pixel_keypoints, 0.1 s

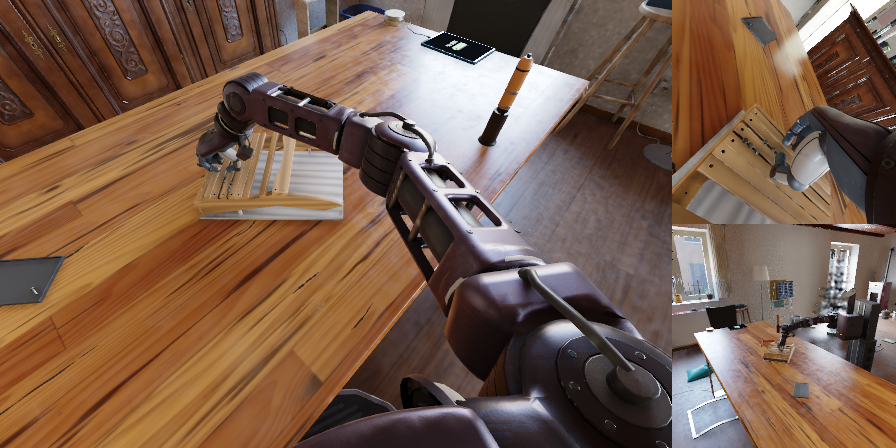R -236 -112 625, 0 47 88, -100 -2 1, 5, tips 14 26 90, 15 52 91, 5 36 62, -8 34 55, -18 32 49. Base. Head -24 53. Camera 512, 0 -60 -80

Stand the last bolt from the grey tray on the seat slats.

R368336515396411499381411499t500500500i500500500m500500500r500500500l500500500 B500500500
